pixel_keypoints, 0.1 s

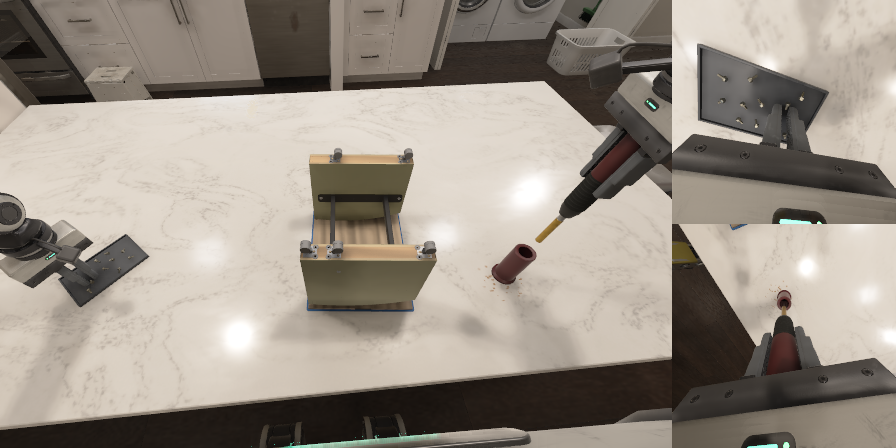R 358 -60 383, 0 60 80, 7 -80 60, 30. L -517 109 587, 0 60 80, -52 69 -51, 9. Base. Head -4 53. Camera 1309, 0 -60 -80

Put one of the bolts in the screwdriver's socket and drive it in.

R847302498769447506755417491 L203533502244588499260569504 B500500500 E500500
